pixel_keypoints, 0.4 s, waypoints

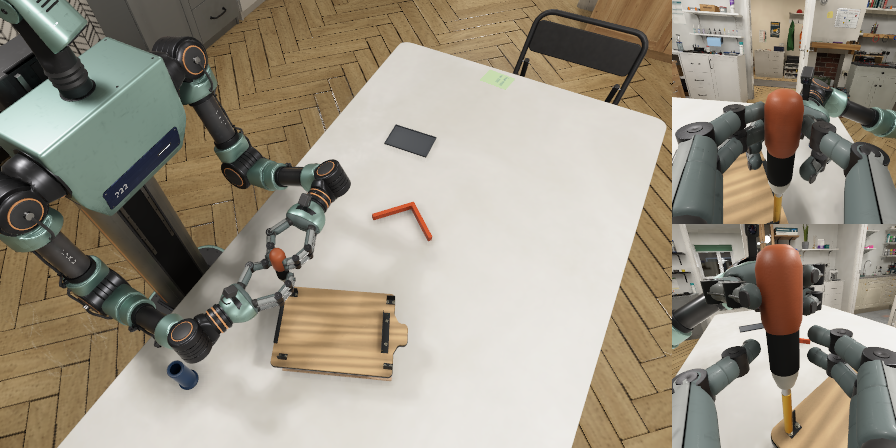R -124 106 988, 75 -58 32, 66 61 -44, 43, tips 0 -30 145, 12 29 146, -12 30 147. L -121 72 952, -48 76 -43, -87 -38 30, 27, tips 0 22 145, 12 -23 146, -12 -23 146. Base. Camera 1088, -5 -56 -83

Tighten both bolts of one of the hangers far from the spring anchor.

R400619500435555499452583499t500500500i500500500m500500500 L471486498437543496449552500t500468483i500527489m500527489 B500500500
